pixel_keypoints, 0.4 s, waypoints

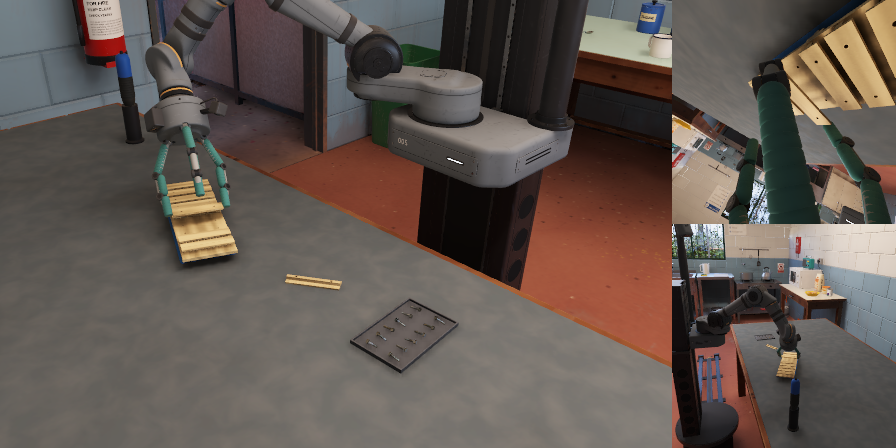R -256 -38 1157, 24 95 -21, -26 27 93, 110. Base. Camera 612, 1 -87 -49

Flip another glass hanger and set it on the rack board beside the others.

R352393507365466510362494505
